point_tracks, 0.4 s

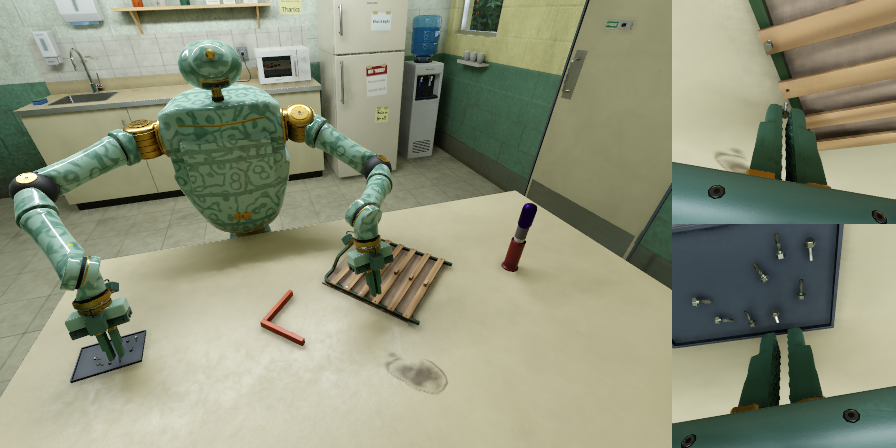R -518 303 758, 17 94 28, 90 -27 35, 9. L 106 178 865, 18 94 28, 90 -27 34, 5. Base. Camera 692, -3 -83 -55
0: (95.3, 307.3, 0.724)
1: (107.8, 354.1, 0.753)
2: (121.7, 349.1, 0.763)
10: (367.7, 248.0, 0.832)
11: (378.3, 287.6, 0.870)
12: (370.2, 290.8, 0.861)
base: (0.000, 0.000, 0.000)

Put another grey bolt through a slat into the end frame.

0: (95.7, 307.6, 0.725)
1: (108.0, 354.4, 0.754)
2: (122.1, 349.3, 0.764)
10: (367.6, 250.3, 0.835)
11: (378.5, 289.6, 0.873)
12: (370.4, 292.9, 0.864)
